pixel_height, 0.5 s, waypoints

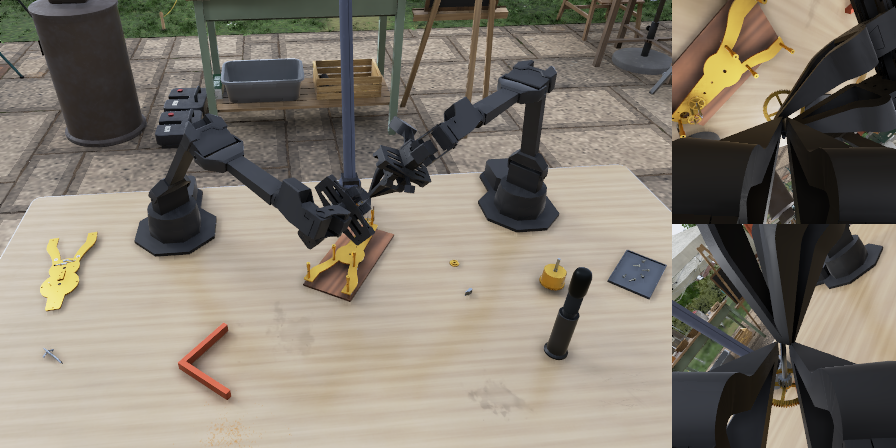R 65 690 1009, 47 28 84, 59 61 -53, 8. L 82 675 1011, -66 74 13, -72 -58 -38, 3. Camera 918, 0 60 80, 100 0 0

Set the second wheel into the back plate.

R364197227500501501508 L372191242500499500497
